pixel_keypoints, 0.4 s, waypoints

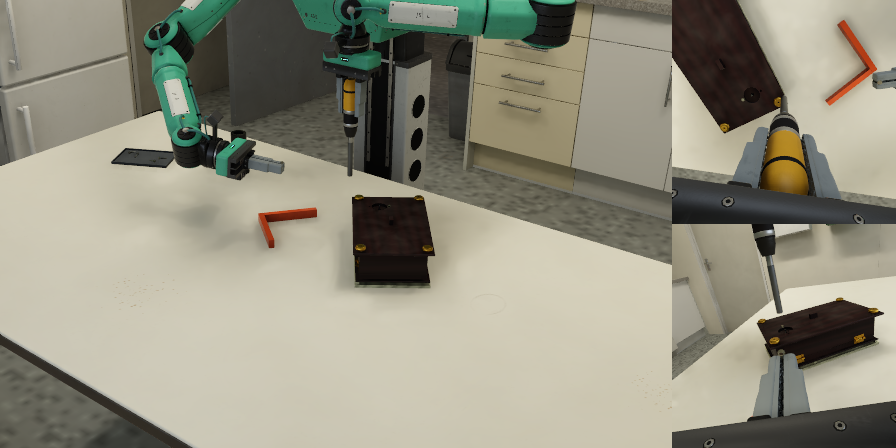R -124 -121 1829, 95 23 -21, -29 43 -85, 2. L 31 -233 1725, -1 89 45, -80 -28 53, 30. Base. Camera 860, 1 -89 -45

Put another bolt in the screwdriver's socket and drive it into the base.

R390397500443412499441416502 L471216503463301501479306505 B500499500
